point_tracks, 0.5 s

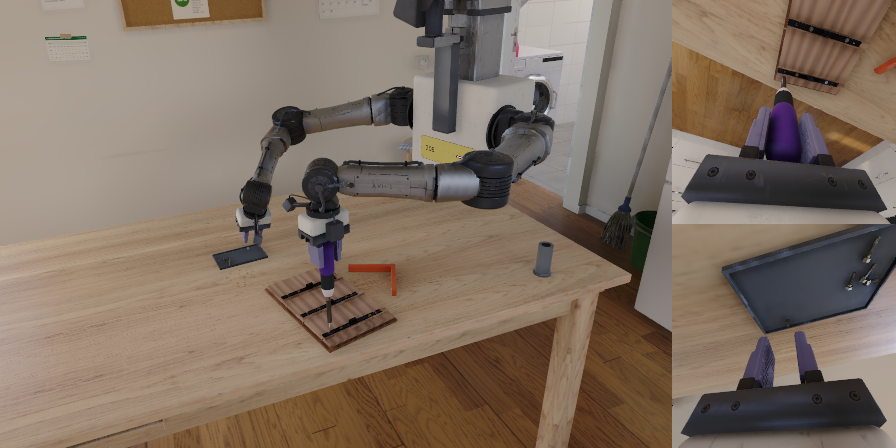R -262 35 1606, -22 68 70, -90 13 -41, 28. L -22 69 1107, 4 90 43, 80 -29 53, 34. Base. Camera 763, -4 -90 -43
0: (254.2, 206.8, 1.522)
1: (257.4, 233.2, 1.616)
2: (242.2, 235.3, 1.596)
10: (321.8, 203.5, 1.055)
11: (334.7, 251.4, 1.121)
12: (314.1, 259.6, 1.092)
base: (0.000, 0.000, 0.000)

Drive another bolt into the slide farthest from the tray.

0: (248.6, 212.5, 1.525)
1: (251.6, 231.9, 1.632)
2: (237.0, 235.8, 1.612)
10: (321.9, 203.2, 1.054)
11: (328.5, 253.6, 1.112)
12: (320.4, 256.8, 1.100)
